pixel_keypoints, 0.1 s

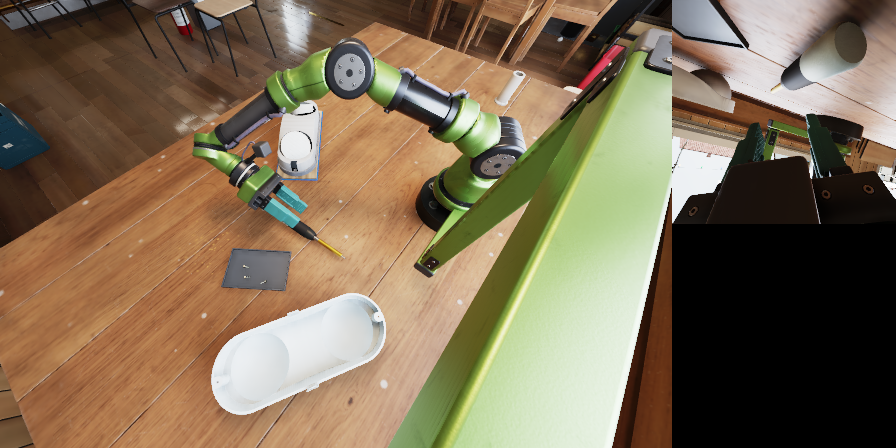R -91 -25 516, 76 60 26, 17 -57 80, 50. Camera 527, 0 -47 -88

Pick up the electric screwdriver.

R415432538449497538463469515
